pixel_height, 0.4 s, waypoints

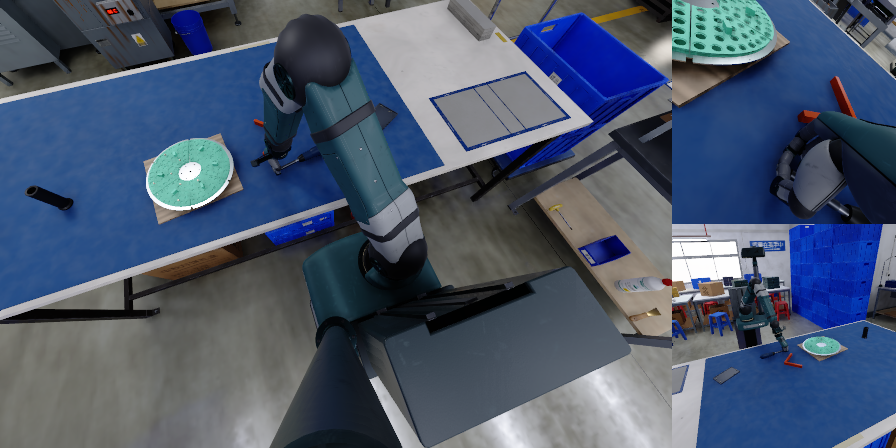R -223 715 487, 1 97 -25, -46 22 86, 0, tips 18 41 105, 19 53 108, 6 45 63. Base. Camera 716, 0 93 36, 100 0 0

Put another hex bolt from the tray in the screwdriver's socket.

R277170001499500499500t501506496i501495498m500499501 B500500500
